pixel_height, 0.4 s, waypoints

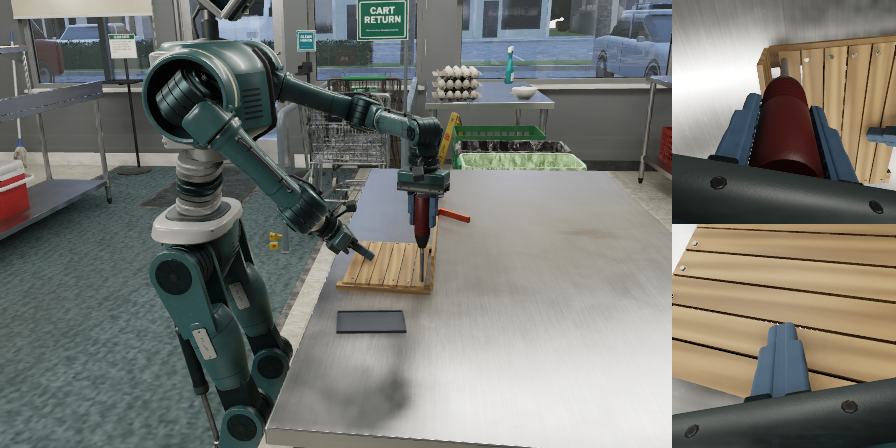R 73 597 1526, 75 64 18, 22 1 -98, 0. L 191 450 1363, 1 100 1, -88 0 48, 37. Base. Camera 631, -1 32 95, 100 2 0

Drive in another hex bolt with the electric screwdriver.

R368256028499500502500 L422222174500500500463 B500500500
